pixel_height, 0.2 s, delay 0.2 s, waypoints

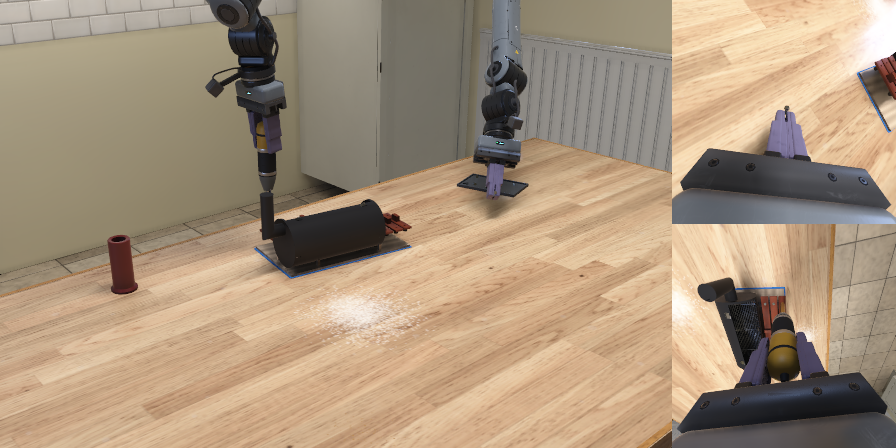R -136 429 1465, 9 99 8, -64 0 77, 35. L 338 588 1612, -15 76 -64, -99 -15 6, 2. Base. Camera 647, 0 38 93, 100 1 0

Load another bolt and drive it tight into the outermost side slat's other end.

R266143216500500500465 L488202065455509490498 B500500500
